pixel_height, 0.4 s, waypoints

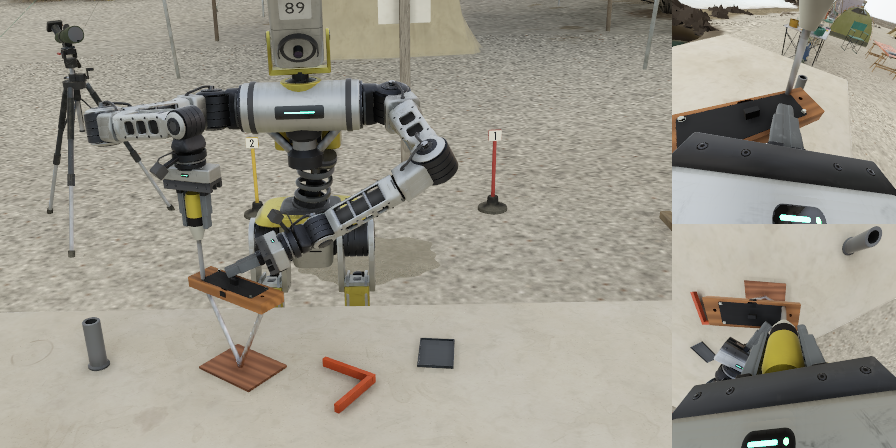R -314 582 1484, 0 100 -1, -93 0 38, 38. L -256 703 1492, -92 30 -25, -26 1 97, 0. Base. Camera 922, -2 38 93, 100 4 0

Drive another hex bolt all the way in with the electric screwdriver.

R196223334501500500490 L230272214503500500500 B500500500
